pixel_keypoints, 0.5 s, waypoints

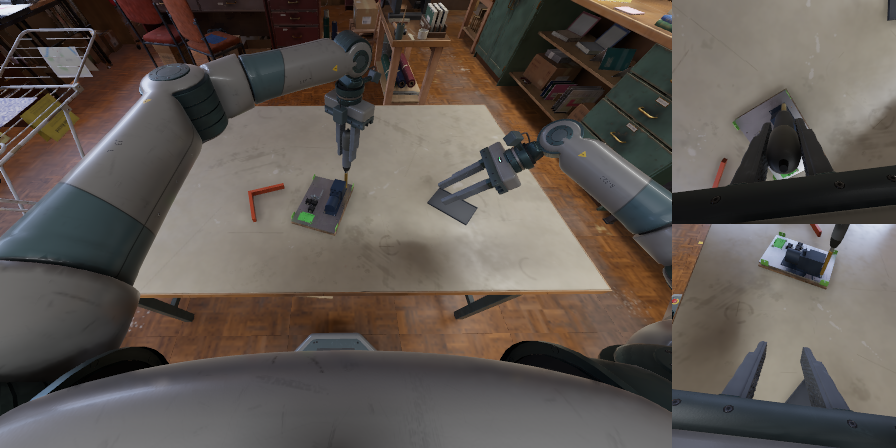R 326 -94 668, -64 36 68, 10 -84 54, 50. L 33 -218 693, 0 55 84, 75 55 -36, 34. Base. Head -1 56. Camera 641, 0 -55 -84

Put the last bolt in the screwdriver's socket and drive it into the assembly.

R652421500 L511341504515399506504390501 B500500500 E499500
